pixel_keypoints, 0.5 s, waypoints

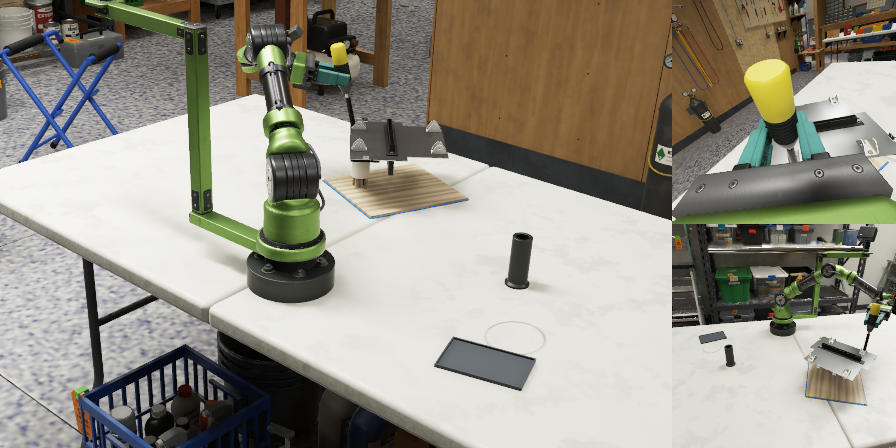R 18 -344 2134, 98 19 10, 0 47 -89, 35. Camera 1618, 3 -90 -43

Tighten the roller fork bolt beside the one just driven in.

R457262499507274498507284502
